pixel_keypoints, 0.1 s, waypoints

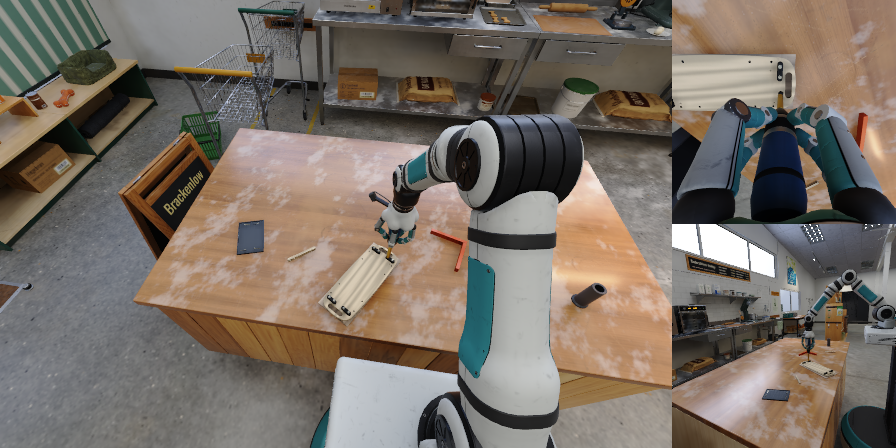R 186 38 929, 1 60 80, 100 5 -5, 26, tips 0 -27 146, 20 -7 146, 10 14 145, -13 14 146, -24 -9 146. Base. Camera 900, 0 -62 -78

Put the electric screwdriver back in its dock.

R563483501552518502563518502t501530481i462512468m478471471r522467468l543512465 B500499500
